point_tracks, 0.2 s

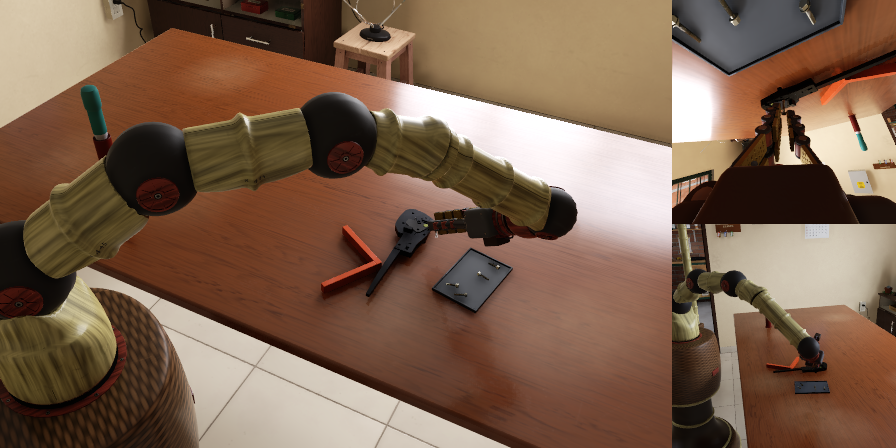R 205 0 1278, -50 6 86, -84 22 -50, 8. Base. Camera 901, 0 -76 -65
0: (481.2, 218.9, 1.174)
1: (444.3, 221.5, 1.285)
2: (433.5, 224.7, 1.271)
base: (0.000, 0.000, 0.000)

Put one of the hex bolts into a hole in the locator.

0: (476.2, 228.7, 1.196)
1: (435.8, 215.0, 1.298)
2: (426.4, 219.3, 1.285)
